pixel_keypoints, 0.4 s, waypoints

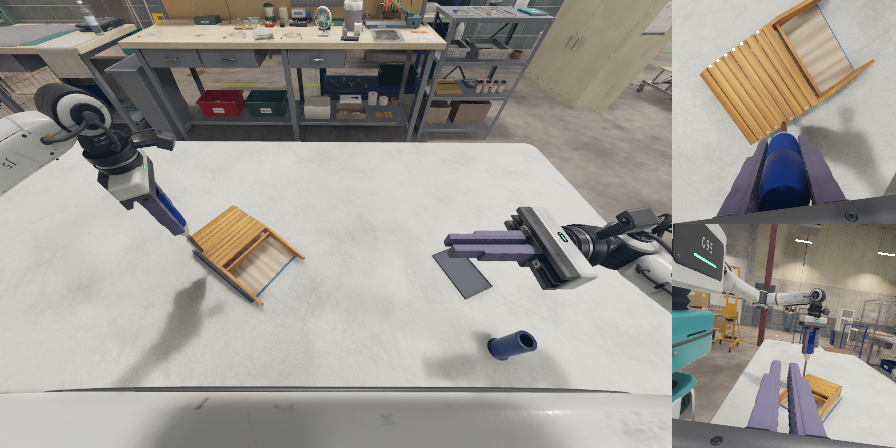R 193 35 360, -100 0 0, 0 -79 62, 10. L -376 -3 526, -1 62 79, 49 69 -54, 37. Base. Head 0 52. Camera 609, 0 -62 -79

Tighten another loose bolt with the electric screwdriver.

R692531499622545496615517504 L307442509341503528341494490 B500500500 E500501
